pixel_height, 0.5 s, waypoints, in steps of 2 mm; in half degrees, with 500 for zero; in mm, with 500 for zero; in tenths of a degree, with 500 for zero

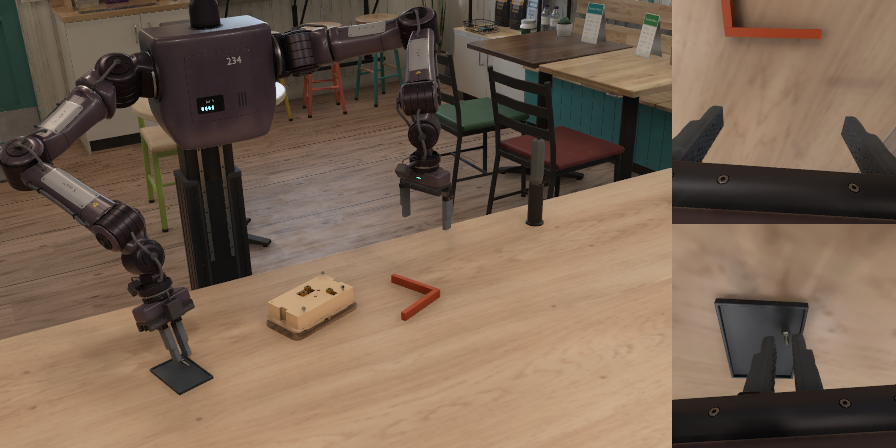R -360 871 1350, 27 94 -21, 63 0 77, 14. L 167 750 1680, 1 100 0, -71 0 71, 109. Base. Camera 1662, -2 41 91, 100 5 0

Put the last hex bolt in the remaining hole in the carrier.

R179355392500500501500 L425217456500500500500 B500500500
